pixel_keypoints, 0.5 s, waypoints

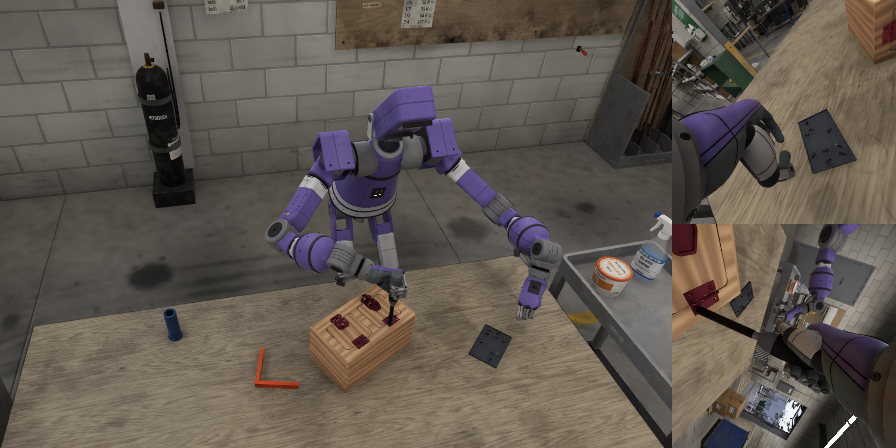R 196 226 1431, 50 77 -38, 82 -29 50, 0, tips 65 96 78, 21 30 72, 6 27 61, -12 24 59. L 587 290 1635, -3 76 64, 42 -58 70, 7, tips 17 -31 107, 18 -62 108, 7 -43 74, -10 -40 66. Base. Camera 1386, 3 -76 -64

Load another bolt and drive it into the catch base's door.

R545569503566623502571619502t500499502i500500495m500504498r500503494 L691595500682628502680640498t499501501i500500500m500500499r500500500 B500500500
